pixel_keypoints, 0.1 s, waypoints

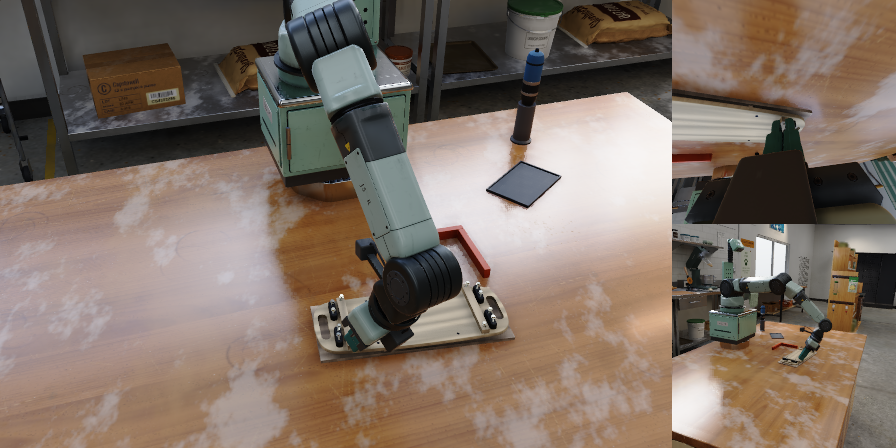R 34 168 1010, -32 46 83, -78 37 -51, 6. Camera 1541, 0 -81 -59

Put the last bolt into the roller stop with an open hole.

R553623499527662498516672500
